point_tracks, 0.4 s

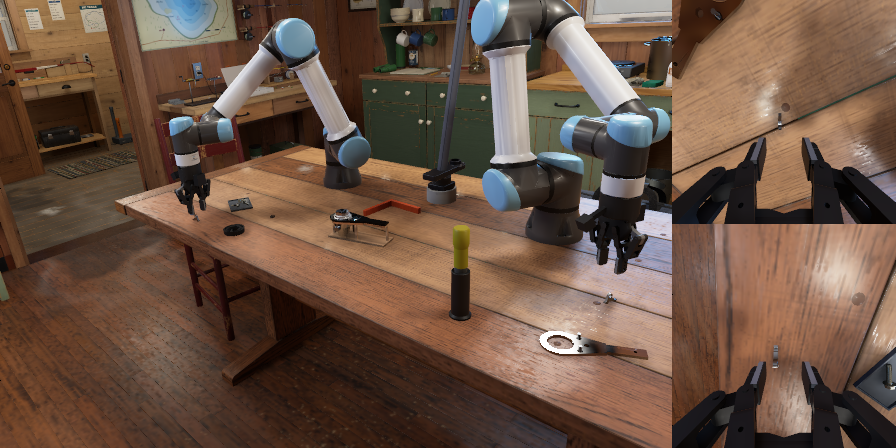R -472 -61 1786, 8 92 38, 60 -35 72, 41. L 582 73 1111, 7 92 38, -32 -34 88, 40. Camera 641, -8 -92 -38
0: (189.3, 171.2, 1.741)
1: (188.6, 208.0, 1.764)
2: (202.7, 202.3, 1.808)
10: (618.3, 204.6, 1.065)
11: (599.8, 252.1, 1.137)
12: (622.2, 263.6, 1.084)

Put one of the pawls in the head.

0: (190.0, 173.6, 1.746)
1: (189.4, 210.4, 1.769)
2: (203.4, 204.6, 1.813)
10: (618.4, 204.6, 1.065)
11: (599.8, 252.1, 1.137)
12: (622.3, 263.6, 1.084)
